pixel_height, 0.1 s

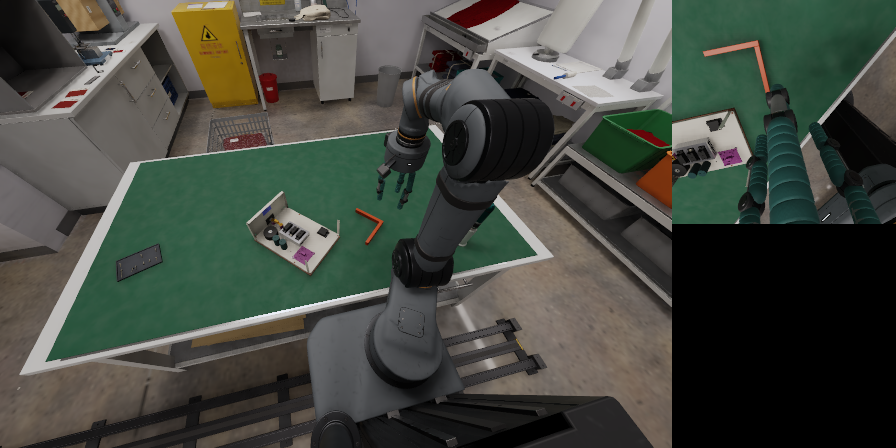R 175 504 483, 1 100 3, 100 -1 -4, 62. Base. Camera 770, 0 80 60, 100 0 0

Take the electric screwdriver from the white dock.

R408195265497500501500 B500500500
